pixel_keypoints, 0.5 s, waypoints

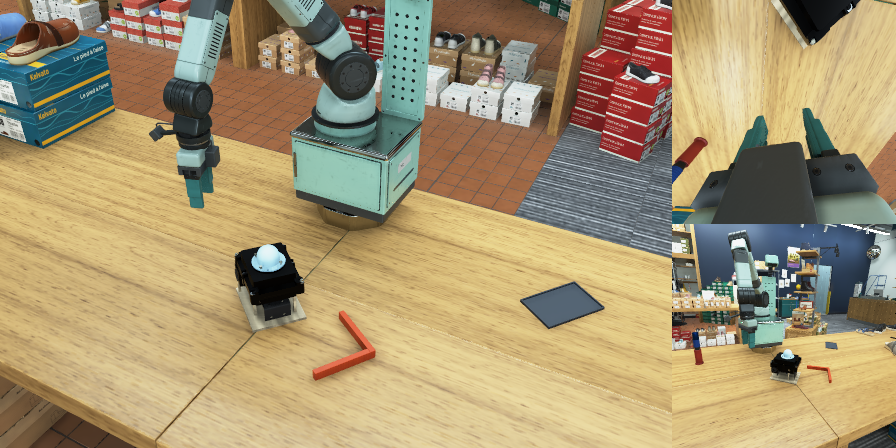R -288 -63 1456, 1 83 56, -17 56 -81, 52. Camera 973, 0 -82 -57

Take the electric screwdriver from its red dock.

R330315595349377585325394596
